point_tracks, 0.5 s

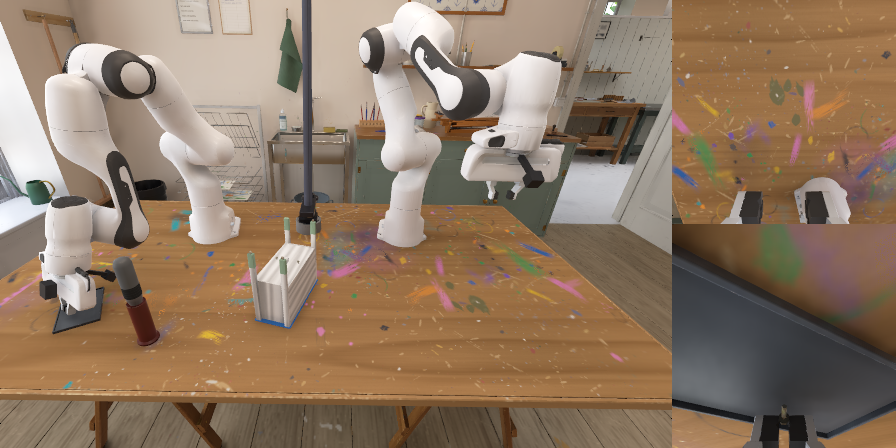R -687 216 807, -18 96 20, 85 25 -46, 6. L 384 -70 722, -2 89 45, -100 -2 0, 27. Camera 591, 1 -89 -45
0: (68.3, 263.0, 0.783)
1: (65.5, 304.9, 0.813)
2: (70.2, 308.7, 0.801)
10: (516.0, 139.9, 0.668)
11: (491.4, 192.5, 0.722)
12: (511.9, 192.9, 0.722)

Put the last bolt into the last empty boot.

0: (57.3, 228.4, 0.746)
1: (51.4, 274.9, 0.767)
2: (55.3, 277.5, 0.758)
10: (516.1, 139.9, 0.668)
11: (491.5, 192.5, 0.722)
12: (512.0, 192.8, 0.722)
